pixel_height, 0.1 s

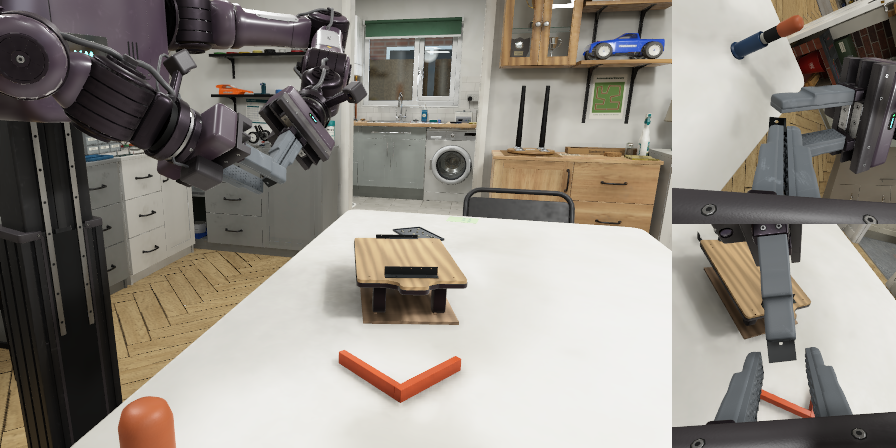R -90 97 615, 63 47 62, 77 -42 -48, 32. L -80 84 643, -27 46 -85, -58 -78 -24, 1. Base. Camera 395, 0 25 97, 100 -1 0

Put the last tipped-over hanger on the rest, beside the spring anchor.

R256174305 L274165311500500500499 B500500500
